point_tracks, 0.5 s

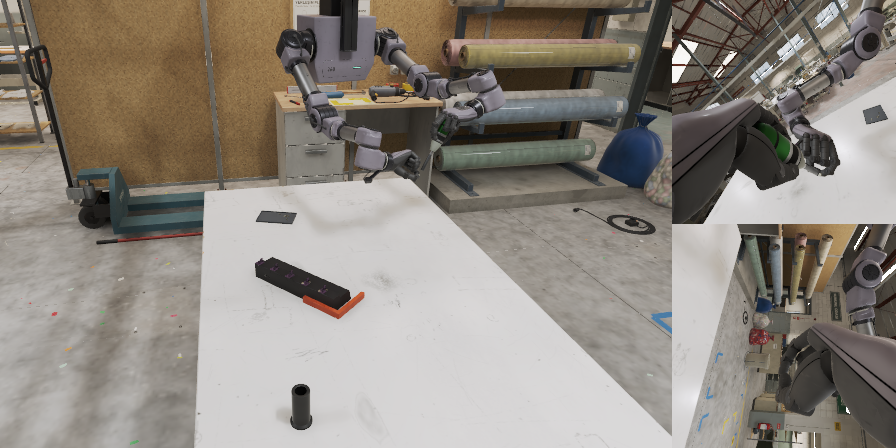R 292 -163 1624, 84 54 9, 33 -62 71, 0, tips 15 40 108, 21 51 109, 5 44 66, -12 42 59, -27 39 54. L 350 -293 1586, -46 85 24, 80 28 53, 29, tips 15 -24 124, 22 -68 125, 5 -68 126, -12 -43 56, -28 -40 51. Base. Camera 831, 2 -89 -45
0: (390.5, 156.8, 1.613)
1: (418.4, 177.5, 1.616)
2: (419.6, 174.4, 1.631)
3: (0.015, 0.040, 0.108)
4: (0.021, 0.051, 0.109)
5: (0.005, 0.044, 0.066)
6: (-0.012, 0.042, 0.059)
7: (-0.027, 0.039, 0.054)
10: (456.6, 104.4, 1.557)
11: (443.0, 139.5, 1.599)
12: (433.1, 134.0, 1.573)
13: (0.015, -0.024, 0.124)
14: (0.022, -0.068, 0.125)
15: (0.005, -0.068, 0.126)
16: (-0.012, -0.043, 0.056)
17: (-0.028, -0.040, 0.051)
base: (0.000, 0.000, 0.000)

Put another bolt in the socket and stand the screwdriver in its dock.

0: (391.4, 155.2, 1.608)
1: (419.4, 176.1, 1.611)
2: (420.6, 172.8, 1.625)
3: (0.017, 0.043, 0.107)
4: (0.021, 0.047, 0.107)
6: (-0.011, 0.042, 0.059)
10: (456.7, 104.0, 1.556)
11: (441.7, 138.4, 1.595)
12: (434.8, 134.6, 1.577)
13: (0.018, -0.052, 0.115)
14: (0.022, -0.055, 0.122)
15: (0.004, -0.054, 0.120)
